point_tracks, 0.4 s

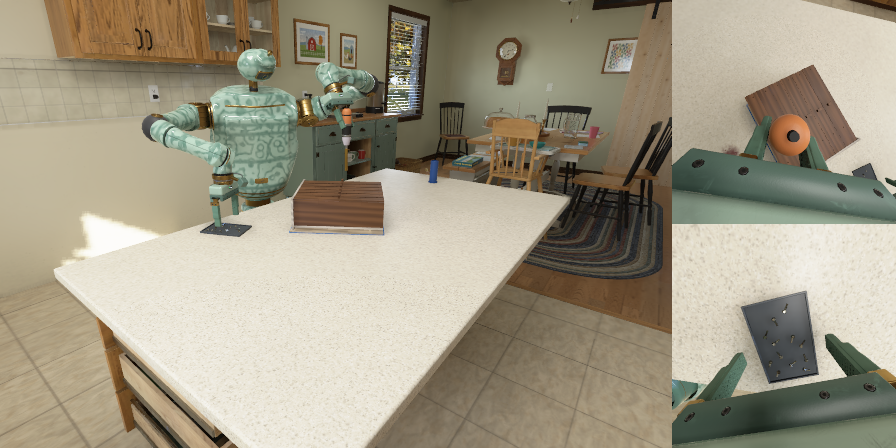R -374 -24 1293, 0 94 35, -24 34 -91, 110. L 41 -366 1393, 36 93 -4, -70 24 -67, 35. Base. Camera 1240, 0 -94 -35
0: (222.7, 182.0, 1.252)
1: (235.3, 210.3, 1.352)
2: (216.4, 222.4, 1.234)
10: (334.5, 94.4, 1.397)
11: (340.9, 124.7, 1.375)
12: (351.0, 123.7, 1.412)
base: (0.000, 0.000, 0.000)

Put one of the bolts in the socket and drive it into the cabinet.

0: (223.7, 173.8, 1.241)
1: (236.4, 202.9, 1.342)
2: (217.4, 214.4, 1.224)
10: (334.4, 94.1, 1.398)
11: (344.1, 124.1, 1.386)
12: (347.8, 123.7, 1.400)
